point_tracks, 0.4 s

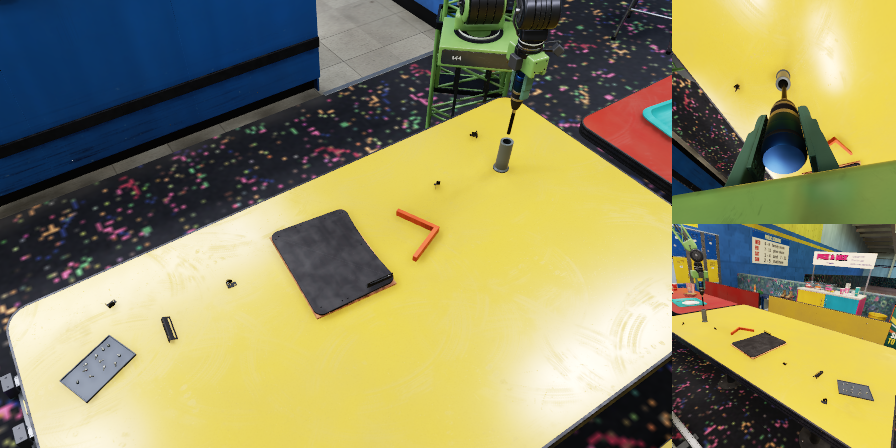R 500 -355 1587, 3 68 73, 38 67 -64, 36. Base. Camera 1971, -3 -68 -73
0: (526.6, 54.2, 1.499)
1: (511.6, 88.0, 1.605)
2: (523.5, 98.7, 1.570)
base: (0.000, 0.000, 0.000)

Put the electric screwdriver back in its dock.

0: (526.2, 56.6, 1.506)
1: (514.9, 93.3, 1.601)
2: (519.4, 97.4, 1.587)
